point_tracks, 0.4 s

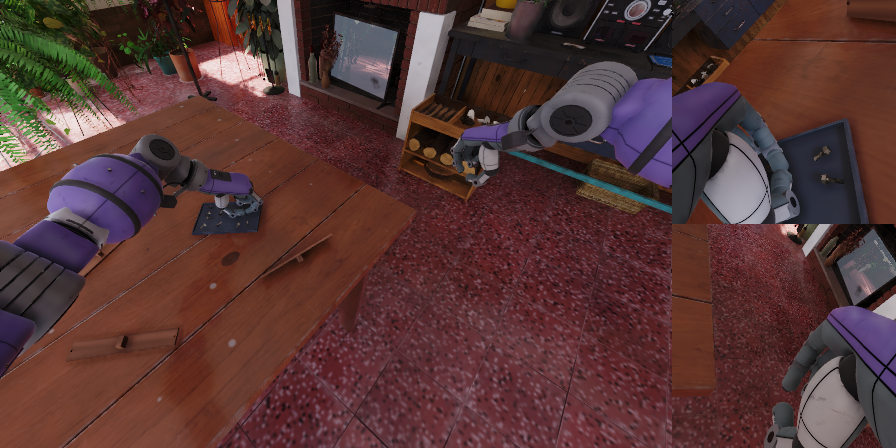R 257 -94 530, 0 64 77, -29 -73 61, 5, tips 17 33 107, 18 61 108, 7 44 74, -10 40 66. L -218 -24 649, 7 61 79, -92 35 -19, 0, tips 18 -40 105, 19 -53 107, 7 -45 63, -10 -43 56. Base. Head -5 50. Camera 479, 0 -64 -77
0: (490.3, 119.9, 0.438)
1: (467.0, 180.2, 0.522)
2: (459.7, 172.4, 0.537)
3: (0.017, 0.033, 0.107)
4: (0.018, 0.061, 0.108)
5: (0.007, 0.044, 0.074)
6: (-0.010, 0.040, 0.066)
10: (226.9, 176.3, 0.554)
11: (242.2, 214.5, 0.647)
12: (250.2, 211.7, 0.650)
13: (0.018, -0.040, 0.105)
14: (0.019, -0.053, 0.107)
15: (0.007, -0.045, 0.063)
16: (-0.010, -0.043, 0.056)
base: (0.000, 0.000, 0.000)
head: (-0.084, 0.873)

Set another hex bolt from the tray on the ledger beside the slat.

0: (490.3, 119.9, 0.438)
1: (467.0, 180.1, 0.522)
2: (459.7, 172.4, 0.537)
10: (226.0, 174.3, 0.551)
11: (241.4, 213.0, 0.644)
12: (249.5, 210.2, 0.648)
13: (0.019, -0.044, 0.104)
14: (0.020, -0.050, 0.105)
16: (-0.010, -0.042, 0.056)
head: (-0.086, 0.872)
